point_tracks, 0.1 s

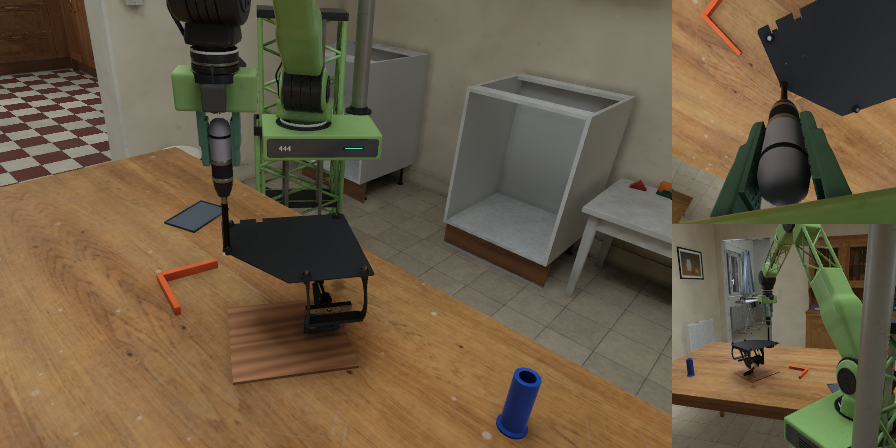R -172 -90 750, -5 87 49, 99 0 10, 32. Base. Camera 643, 5 -87 -48
0: (215.6, 83.0, 0.691)
1: (203.4, 163.0, 0.748)
2: (238.3, 163.5, 0.753)
base: (0.000, 0.000, 0.000)

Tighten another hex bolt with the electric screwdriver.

0: (216.2, 85.0, 0.693)
1: (214.3, 165.0, 0.751)
2: (227.8, 165.2, 0.753)
